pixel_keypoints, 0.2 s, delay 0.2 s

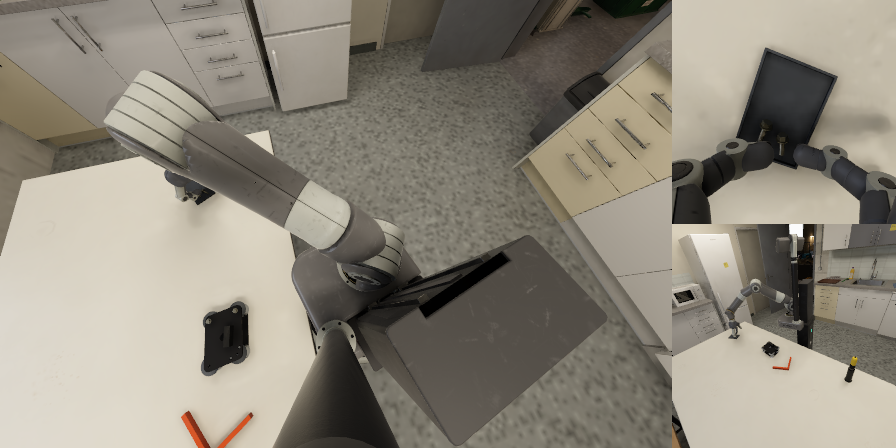R -501 -131 841, -7 33 94, 50 -80 32, 18, tips 0 -22 158, 30 125 157, 0 19 161, -30 125 157. Base. Head -30 68. Camera 757, 0 -37 -93

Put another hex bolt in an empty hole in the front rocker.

R351424517366453517371445512t500500500i500500500m500500500r500500500 B500500500
